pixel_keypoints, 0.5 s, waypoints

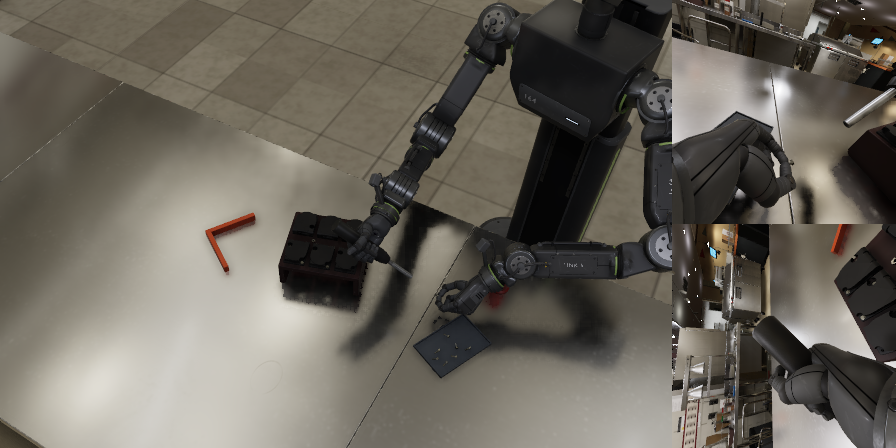R 51 69 1385, -5 58 -81, -75 51 42, 0, tips 30 53 86, 17 30 59, 5 28 59, -7 25 56, -18 24 54. L 230 165 1528, -70 8 71, 36 -82 45, 0, tips 15 -34 90, 16 -44 92, 6 -37 57, -8 -35 51, -18 -34 46. Base. Camera 1326, 0 -65 -76

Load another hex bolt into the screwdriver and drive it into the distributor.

R525497499527545500520552500t499503499i501507487m500509489r498512487l499510485 L646607502600600500598612500t500500499i501503499m500500500r500500500l500500500 B500500500
